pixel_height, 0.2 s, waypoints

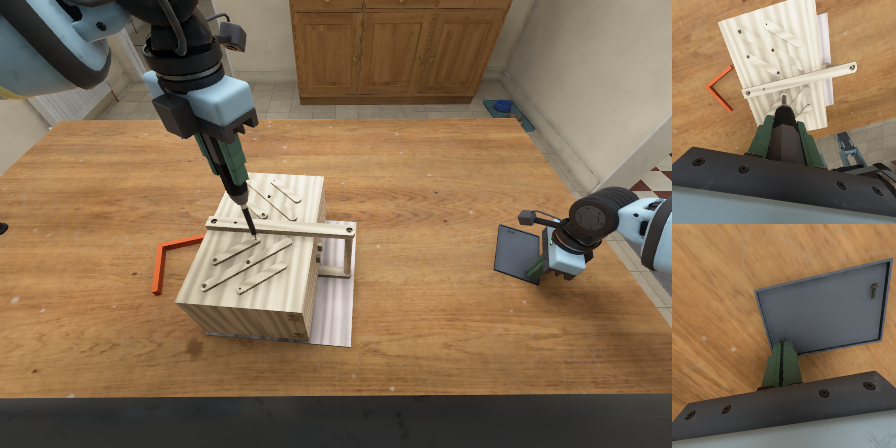R 448 564 310, 0 100 0, 40 0 92, 2. L -147 253 297, 0 100 -1, 85 -1 -52, 29. Base. Camera 584, 0 78 62, 100 0 0

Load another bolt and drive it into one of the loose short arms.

R536270026500500500498 L227168331500500500471
